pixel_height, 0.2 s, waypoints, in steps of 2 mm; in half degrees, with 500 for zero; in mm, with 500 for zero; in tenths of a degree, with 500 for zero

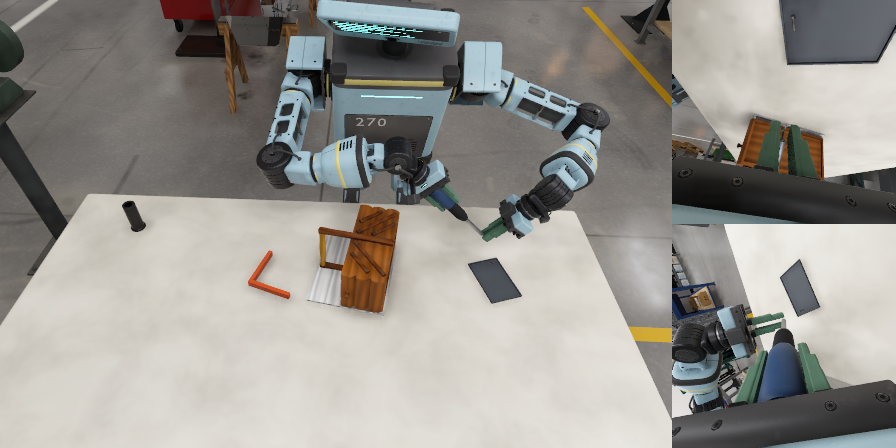R 294 798 860, 71 71 -3, -71 71 4, 34. L 424 914 852, -61 79 3, -5 0 -100, 11. Base. Camera 1823, 0 71 70, 100 0 0

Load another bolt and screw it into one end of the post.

R447201513500500500467 L487233455 B500500500
